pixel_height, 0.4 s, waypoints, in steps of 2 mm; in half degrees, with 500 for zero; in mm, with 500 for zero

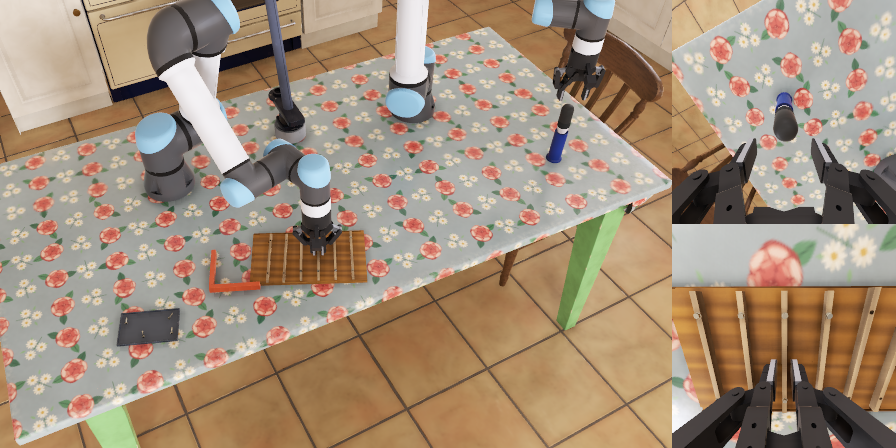R -66 1342 1161, 0 100 -1, -100 0 -2, 15. L 660 1146 1560, 1 100 0, -100 1 -3, 61. Camera 2151, -1 73 68, 100 1 0

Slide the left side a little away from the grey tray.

R317249398 L572092503
